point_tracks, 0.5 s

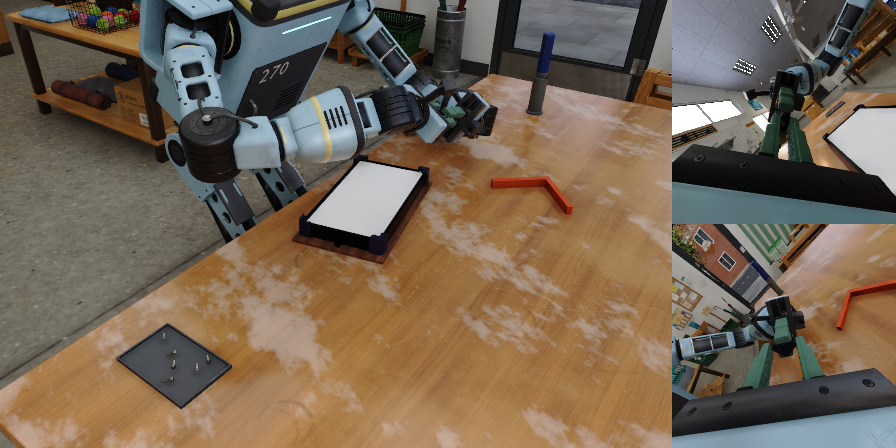R 211 -219 1169, 55 -12 82, 59 75 -29, 34. L 223 -221 1189, -55 13 -82, -58 65 49, 12. Base. Camera 645, 0 -84 -55
0: (413.5, 112.5, 1.070)
1: (431.2, 105.6, 1.177)
2: (448.4, 124.0, 1.161)
10: (465.2, 117.0, 1.288)
11: (438.5, 121.4, 1.197)
12: (448.8, 109.8, 1.182)
base: (0.000, 0.000, 0.000)

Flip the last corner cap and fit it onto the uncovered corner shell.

0: (413.7, 112.5, 1.070)
1: (431.9, 106.0, 1.176)
2: (448.3, 123.6, 1.161)
10: (465.4, 117.1, 1.290)
11: (436.0, 124.5, 1.204)
12: (451.8, 106.8, 1.180)
